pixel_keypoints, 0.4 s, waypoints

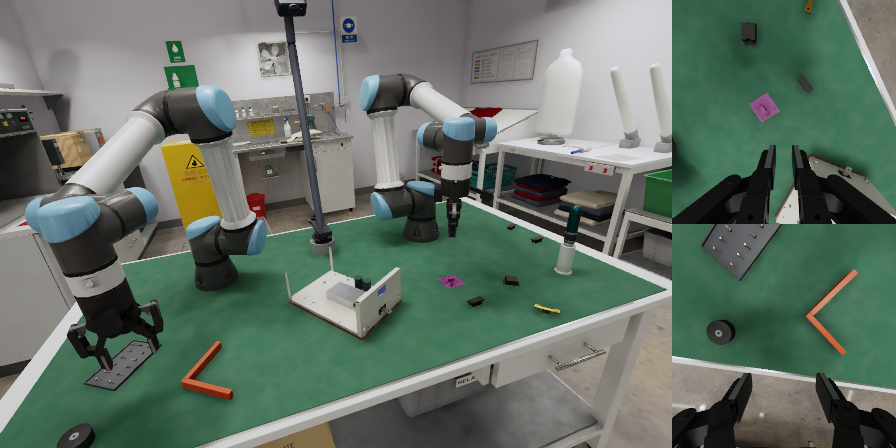R -387 241 602, 9 92 39, 89 -25 38, 68. L 331 11 913, 8 92 39, -29 40 -87, 18. Camera 1360, -8 -92 -38

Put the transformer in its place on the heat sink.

R208700502206791494263754505 L617493591617550586611542585
